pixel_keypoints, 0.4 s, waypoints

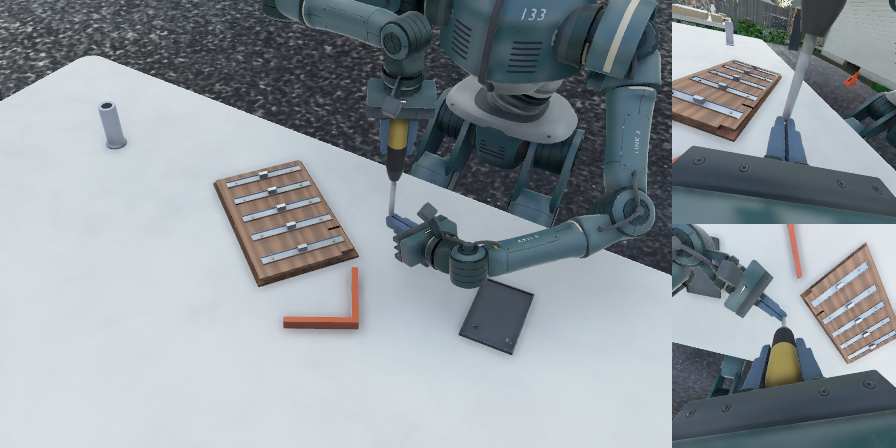R 106 -136 1155, 0 73 69, -100 -3 3, 33. L 111 -5 1265, -53 -36 77, 84 -37 40, 2. Base. Camera 1692, 1 -73 -68

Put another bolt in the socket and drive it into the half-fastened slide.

R564291499565381499553381499 L597532500564491502549501497 B500500500
